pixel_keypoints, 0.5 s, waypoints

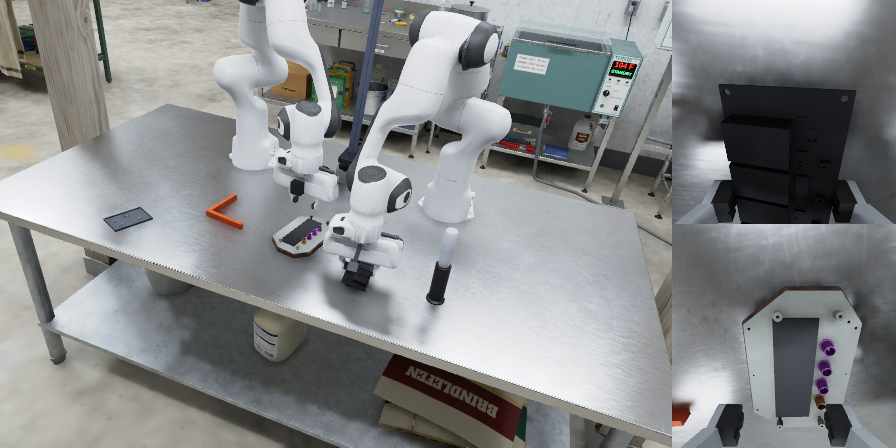R -90 -65 1463, -7 85 53, 85 32 -41, 56. L 61 117 1345, -8 84 54, -96 -22 19, 61. Camera 842, 8 -84 -54

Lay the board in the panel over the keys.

R439407451448462461474458436 L537473467511524465538536474
